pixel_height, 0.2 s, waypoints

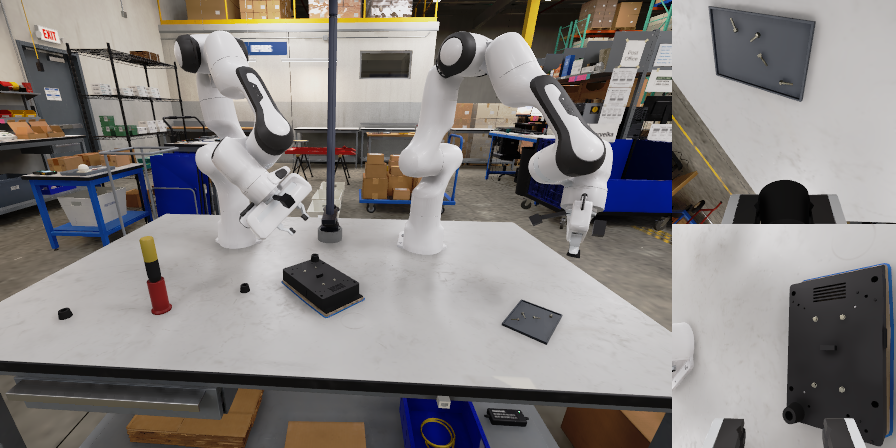R -104 286 797, 70 71 -5, -62 57 -53, 42. L 603 324 712, -23 89 -39, 57 45 69, 26. Camera 487, 0 34 94, 100 -1 0

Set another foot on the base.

R293218219527524485504 L566248179492509506475
